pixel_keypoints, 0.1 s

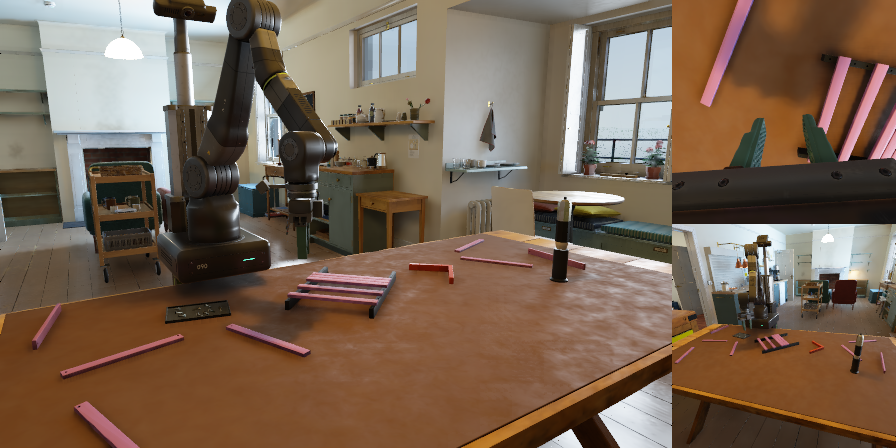R -72 60 1025, 1 98 17, 3 -18 98, 39. Base. Camera 415, -1 -98 -19

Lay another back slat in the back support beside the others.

R450470493454555497451546489 B500500500
